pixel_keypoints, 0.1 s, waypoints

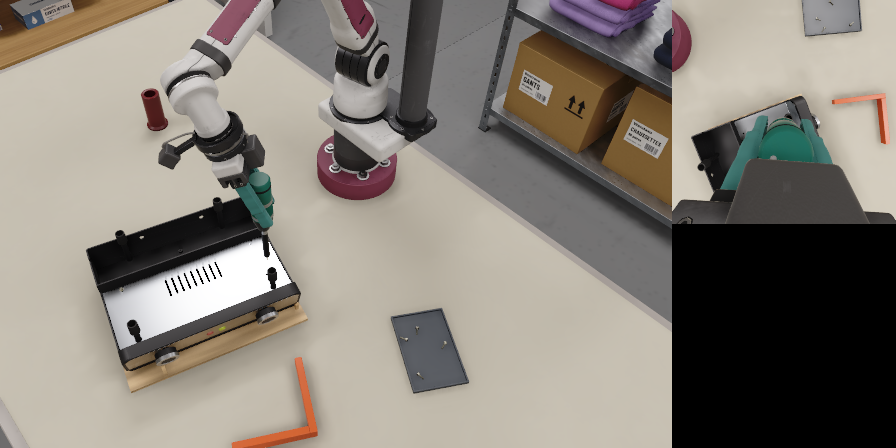R -108 -23 970, 31 61 73, 1 76 -65, 35. Camera 970, 1 -65 -76

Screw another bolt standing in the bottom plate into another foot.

R397402494430475483429490506
